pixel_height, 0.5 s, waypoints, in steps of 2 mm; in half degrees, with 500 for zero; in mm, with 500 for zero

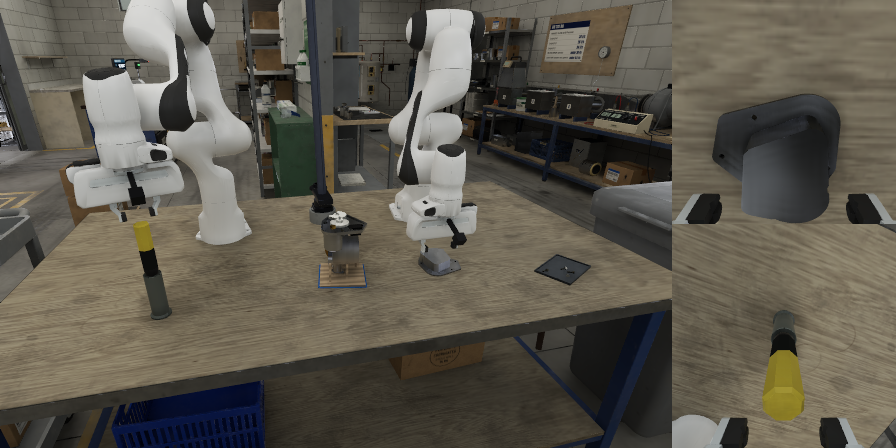R -427 302 757, 0 100 0, -84 0 -54, 46. L 296 499 979, 0 100 0, -97 0 -24, 80. Camera 1325, 0 40 92, 100 1 0

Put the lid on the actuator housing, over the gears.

R137212511500500500500 L437257393500500500500
